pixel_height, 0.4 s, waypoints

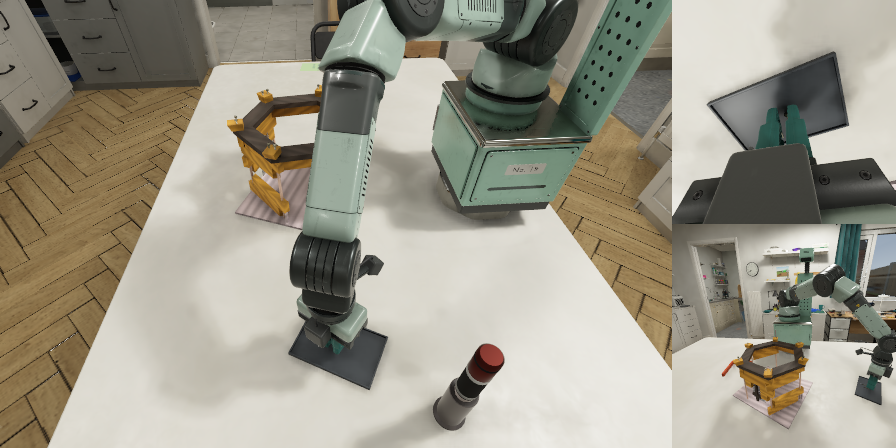R -6 555 266, 3 100 4, -82 0 57, 10. Camera 584, -1 72 70, 100 1 0

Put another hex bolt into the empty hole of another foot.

R331341016500500500499
